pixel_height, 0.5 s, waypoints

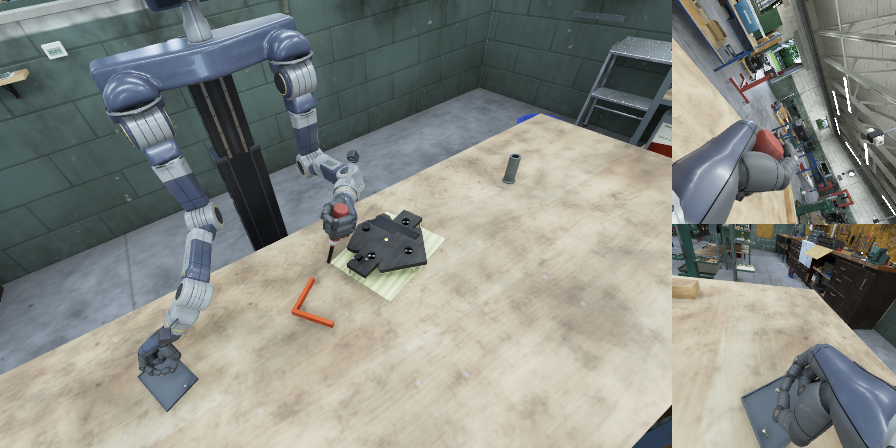R -527 764 325, -4 89 -45, -100 -6 -3, 0, tips 18 38 105, 20 51 107, 6 45 62, -10 43 56, -22 42 51. L -100 488 517, -73 -21 -65, -64 -12 76, 0, tips 36 -64 103, 20 -35 73, 5 -34 73, -9 -30 69, -20 -28 67. Base. Camera 829, -8 68 73, 99 12 0

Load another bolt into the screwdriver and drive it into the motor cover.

R177355098469470507500t500504498i500497498m500500500r500500500l501499501 L302265336517513537500t498489494i500493479m500491478r499488476l498489480 B500500500
